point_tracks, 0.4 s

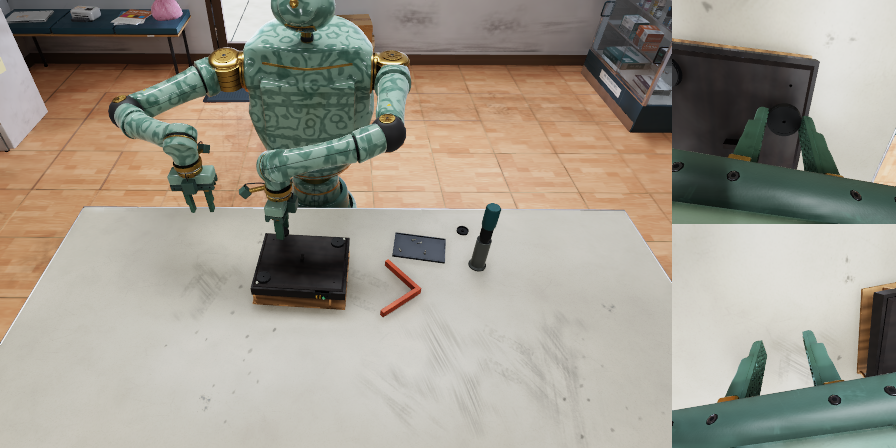R -359 -46 1287, 6 74 67, 100 -3 -6, 40. L -143 15 1282, 0 73 68, 19 -67 72, 35. Base. Camera 991, 0 -74 -68
0: (189.3, 169.7, 1.206)
1: (190.4, 206.3, 1.288)
2: (212.4, 205.6, 1.285)
10: (277.8, 193.8, 1.201)
11: (284.2, 221.7, 1.302)
12: (278.7, 235.5, 1.263)
base: (0.000, 0.000, 0.000)

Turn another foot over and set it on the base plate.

0: (189.8, 170.3, 1.208)
1: (187.7, 206.3, 1.290)
2: (210.0, 206.6, 1.289)
10: (278.1, 196.2, 1.207)
11: (284.1, 224.8, 1.306)
12: (279.2, 236.8, 1.271)
